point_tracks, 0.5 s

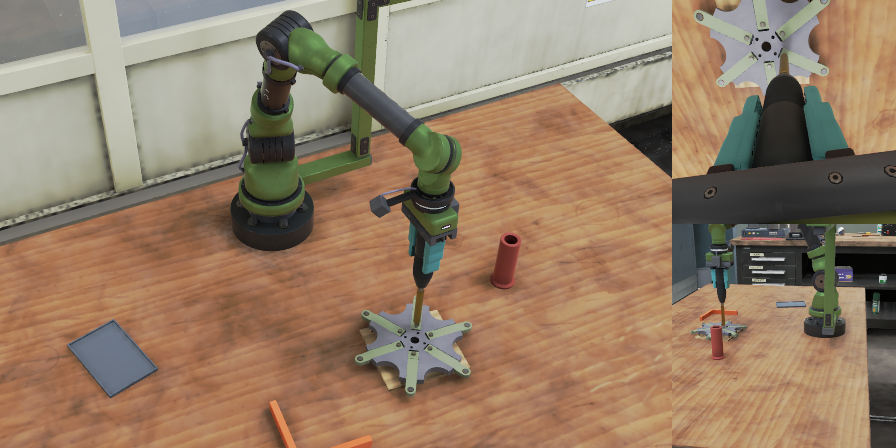R 148 55 1544, -3 74 67, -45 -61 65, 36. Camera 1290, 3 -73 -68
0: (430.0, 201.6, 1.464)
1: (431.7, 266.2, 1.526)
2: (414.8, 245.1, 1.563)

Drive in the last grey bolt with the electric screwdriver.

0: (429.4, 203.7, 1.468)
1: (429.5, 266.0, 1.534)
2: (415.8, 248.9, 1.564)
